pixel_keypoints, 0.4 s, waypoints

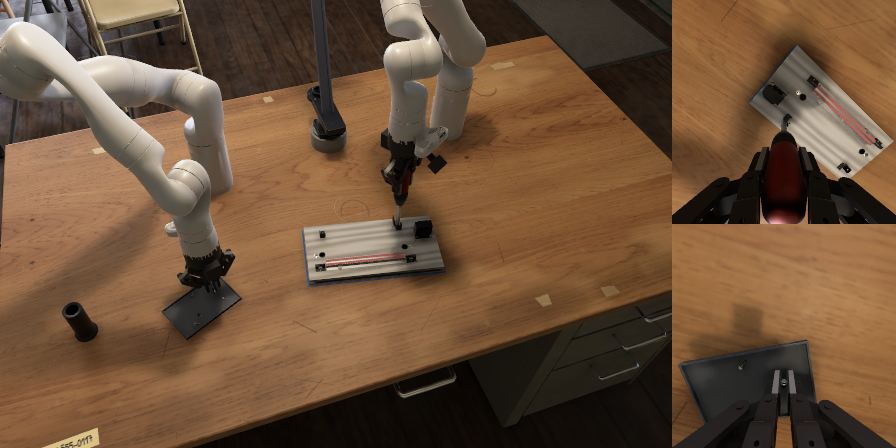R -275 130 1283, 0 63 77, 83 -43 35, 6. L 148 -96 1288, 3 65 76, -66 58 -47, 32. Camera 1109, 0 -63 -77

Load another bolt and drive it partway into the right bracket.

R366538505371589505379583504 L570375499562439505568431493
